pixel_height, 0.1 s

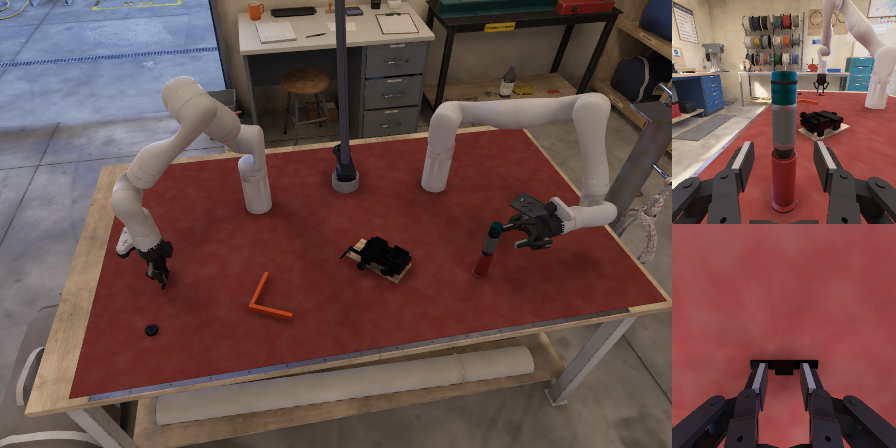R -531 1057 836, 0 100 0, -6 0 100, 33. L 520 950 886, -94 0 -34, -34 0 94, 58. Camera 1093, 0 71 70, 100 0 0

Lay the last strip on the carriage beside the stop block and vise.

R161271038500500500468 L513235144
